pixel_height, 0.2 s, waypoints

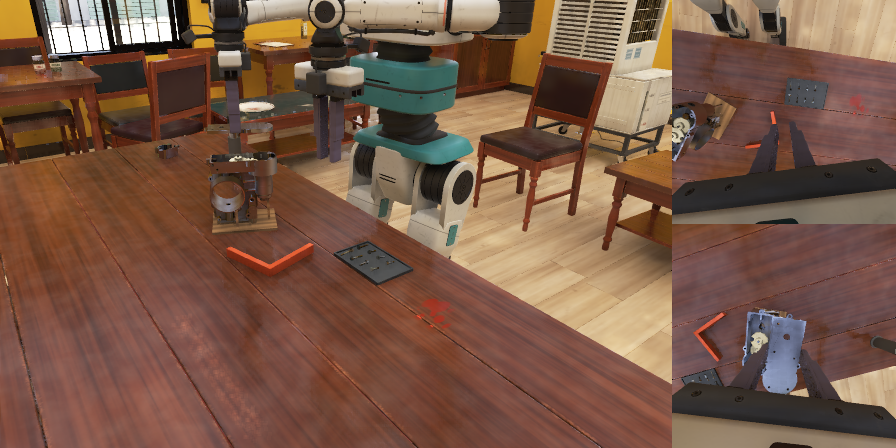R -234 324 1185, 0 100 0, -18 0 98, 58. L -12 321 961, 0 100 1, 78 0 -62, 21. Base. Camera 553, 0 44 90, 100 -1 0

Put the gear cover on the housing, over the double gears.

R234123228500500500490 L328153232 B500500500
